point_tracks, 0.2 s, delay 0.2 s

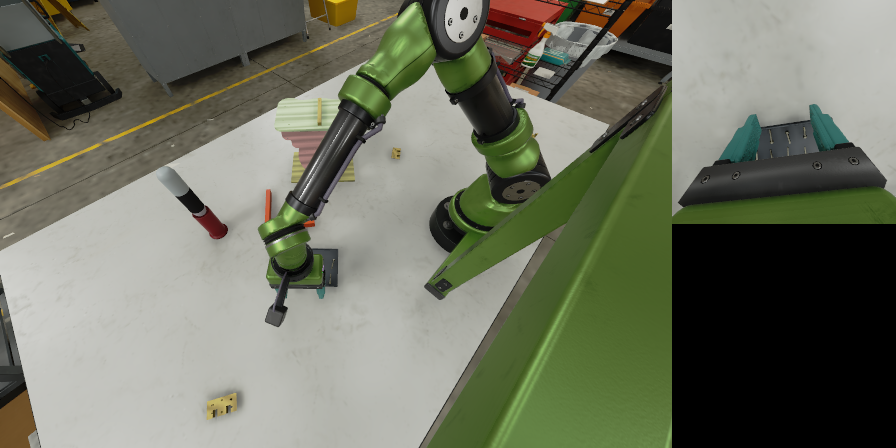R -72 145 488, 0 60 80, -100 -1 0, 69. Camera 1291, 0 -51 -86
0: (294.0, 264.8, 0.392)
1: (322.4, 289.7, 0.488)
2: (281.5, 289.4, 0.488)

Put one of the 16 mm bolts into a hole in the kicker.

0: (291.1, 229.0, 0.429)
1: (303.1, 276.3, 0.488)
2: (288.2, 275.9, 0.488)
